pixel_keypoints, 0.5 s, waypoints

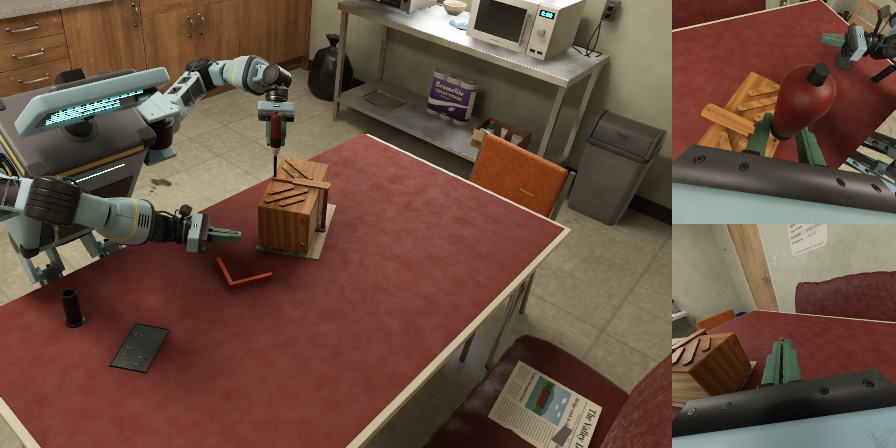R -267 34 1550, 98 11 17, 8 60 -80, 2. L -185 -253 1789, 0 98 -17, -99 -2 -11, 33. Base. Camera 1174, 8 -80 -59

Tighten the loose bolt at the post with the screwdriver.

R354510500400516498400520502 L440323501433378501446378501
